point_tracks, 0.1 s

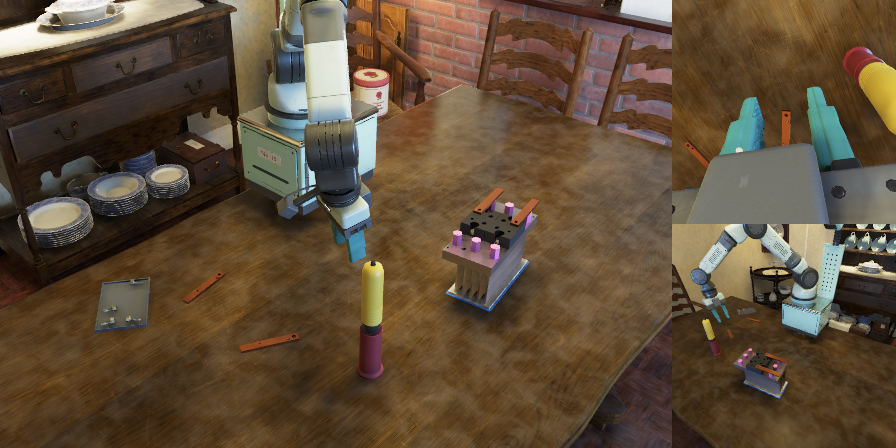R 23 35 1147, 13 67 73, 49 60 -64, 38. Camera 877, 0 -84 -55
0: (339.7, 194.0, 1.059)
1: (339.9, 233.4, 1.165)
2: (357.1, 254.6, 1.128)

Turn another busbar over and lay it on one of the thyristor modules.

0: (302.8, 210.4, 1.066)
1: (315.5, 246.2, 1.172)
2: (330.4, 267.3, 1.133)
